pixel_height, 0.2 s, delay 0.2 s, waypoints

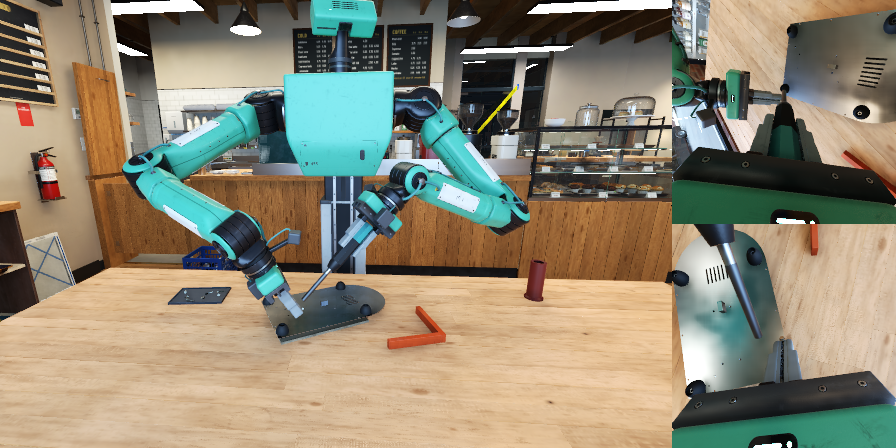R -90 347 629, 49 85 17, 33 0 -94, 2. L 29 229 700, -66 71 -24, 67 70 24, 28. Base. Camera 431, 0 24 97, 100 1 0

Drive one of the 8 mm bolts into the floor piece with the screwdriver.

R295307084499499501499 L349245203500500500472 B500500500
